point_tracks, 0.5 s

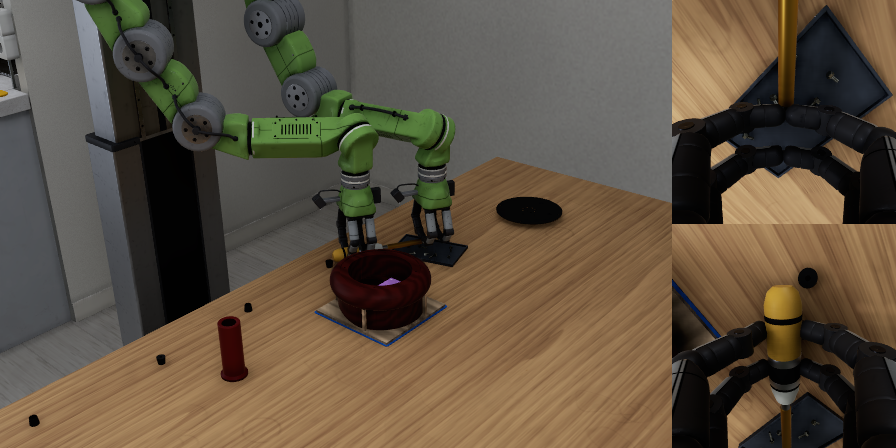R 43 54 1825, 2 91 42, -28 -40 87, 22, tips 18 -19 145, 18 19 145, -18 19 145, -18 -19 145. L 207 37 1870, 4 90 43, -27 -41 87, 0, tips 18 8 130, 18 -7 130, -18 -7 129, -18 7 129. Base. Camera 883, -4 -90 -43
0: (354.6, 196.5, 1.775)
1: (358.5, 252.9, 1.807)
2: (352.5, 244.5, 1.844)
3: (0.018, -0.019, 0.145)
4: (0.018, 0.019, 0.145)
5: (-0.018, 0.019, 0.145)
6: (-0.018, -0.019, 0.145)
10: (431.0, 189.5, 1.818)
11: (429.0, 238.4, 1.878)
12: (432.5, 242.3, 1.861)
13: (0.018, 0.008, 0.130)
14: (0.018, -0.007, 0.130)
15: (-0.018, -0.007, 0.129)
16: (-0.018, 0.007, 0.129)
base: (0.000, 0.000, 0.000)

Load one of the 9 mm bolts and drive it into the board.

0: (348.4, 196.8, 1.770)
1: (351.7, 251.8, 1.810)
2: (347.9, 246.4, 1.833)
3: (0.018, 0.009, 0.131)
4: (0.017, -0.021, 0.121)
5: (-0.019, -0.021, 0.121)
6: (-0.019, 0.020, 0.122)
10: (430.3, 189.8, 1.818)
11: (428.0, 238.4, 1.880)
12: (431.9, 242.9, 1.860)
13: (0.018, 0.009, 0.130)
14: (0.018, -0.009, 0.130)
15: (-0.018, -0.009, 0.129)
16: (-0.018, 0.008, 0.129)
